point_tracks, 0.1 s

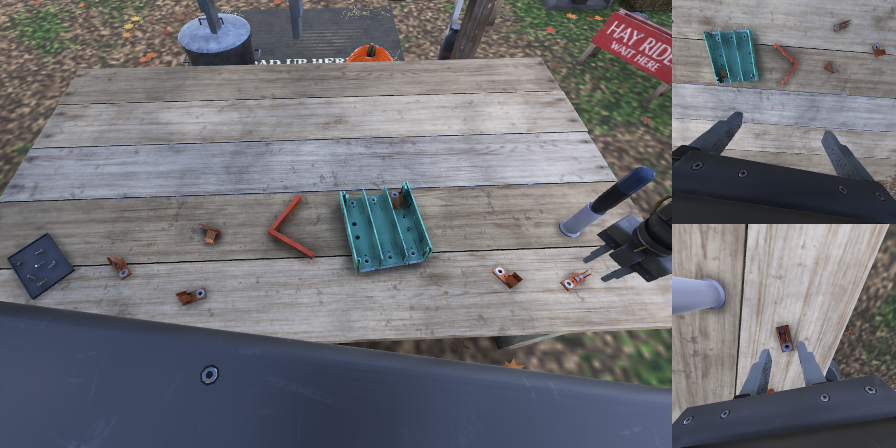R 558 91 644, 0 50 87, 46 77 -44, 36. L -116 -285 436, 0 50 87, -99 -10 6, 110. Base. Head 7 60. Camera 684, 0 -50 -87
0: (649.9, 240.7, 0.540)
1: (587.9, 255.3, 0.657)
2: (610.3, 277.4, 0.632)
10: (228.3, -93.6, 0.332)
11: (210.1, 20.9, 0.440)
12: (298.9, 26.4, 0.432)
base: (0.000, 0.000, 0.000)
head: (0.122, 1.049)

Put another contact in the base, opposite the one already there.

0: (644.0, 243.9, 0.556)
1: (584.7, 257.6, 0.673)
2: (606.4, 279.3, 0.648)
10: (228.2, -93.4, 0.332)
11: (210.0, 21.0, 0.440)
12: (298.8, 26.5, 0.432)
